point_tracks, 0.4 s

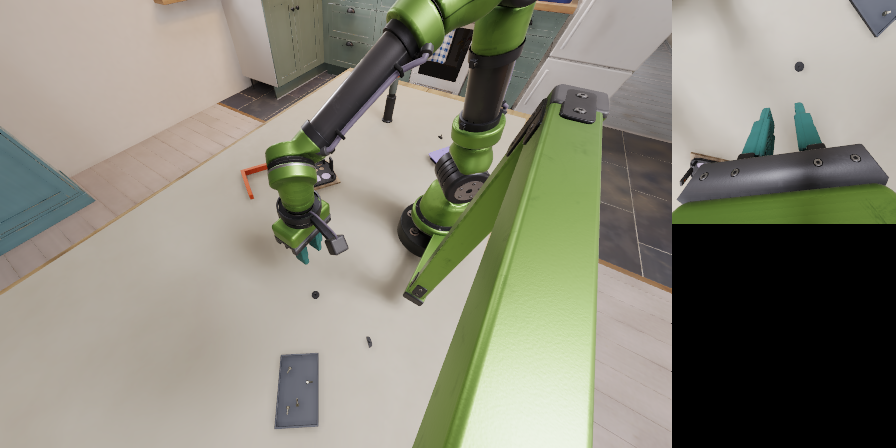R -57 55 467, 0 59 81, -60 65 -47, 30. Camera 1297, 0 -59 -81
0: (300.4, 213.8, 0.370)
1: (315.5, 241.3, 0.479)
2: (299.8, 258.0, 0.455)

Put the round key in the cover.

0: (303.7, 249.7, 0.384)
1: (317.7, 268.5, 0.493)
2: (302.5, 286.0, 0.470)
